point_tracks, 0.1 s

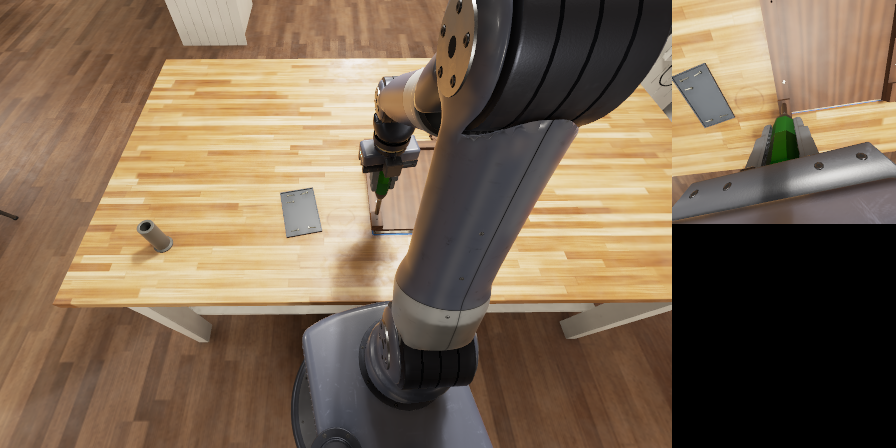R 105 -90 703, 0 51 86, 99 -14 8, 30. Base. Camera 1481, 0 -51 -86
0: (389.1, 144.2, 0.600)
1: (370.6, 184.4, 0.701)
2: (392.1, 181.6, 0.705)
base: (0.000, 0.000, 0.000)

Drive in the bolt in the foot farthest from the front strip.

0: (389.1, 145.0, 0.603)
1: (376.7, 184.2, 0.705)
2: (385.3, 183.1, 0.707)
